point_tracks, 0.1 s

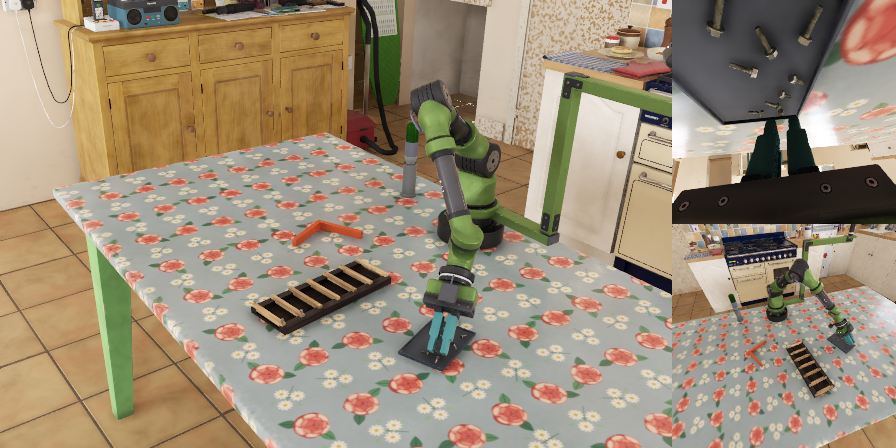R 194 232 1330, -29 92 -28, 92 18 -34, 13. Camera 814, 2 -90 -43
0: (452.8, 286.1, 1.364)
1: (429.1, 343.7, 1.336)
2: (446.1, 347.9, 1.325)

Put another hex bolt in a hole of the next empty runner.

0: (452.5, 287.6, 1.365)
1: (428.8, 345.3, 1.337)
2: (445.8, 349.5, 1.325)
